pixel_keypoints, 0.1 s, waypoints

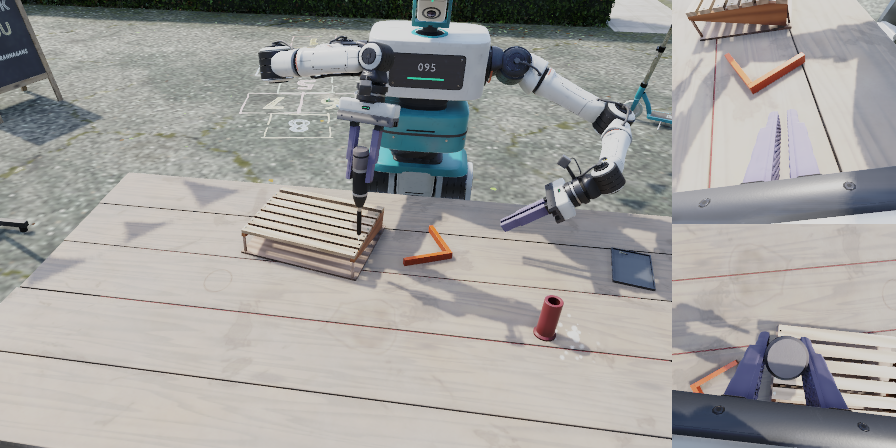R 54 -111 1238, -13 96 26, -92 -21 33, 36. L 441 0 1407, -77 42 48, 25 -50 83, 9. Base. Camera 875, 0 -83 -56

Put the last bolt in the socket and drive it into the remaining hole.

R530351502530431504514427500 L722464498678492503678504498 B499500500
